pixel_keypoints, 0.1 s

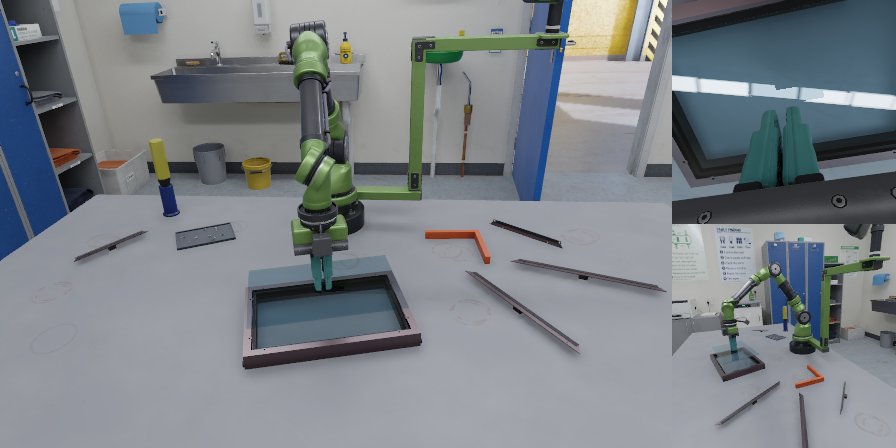R -25 106 882, 5 89 45, 99 -10 11, 7. Camera 581, -4 -89 -45

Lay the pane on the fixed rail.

R483501502481588502492586501
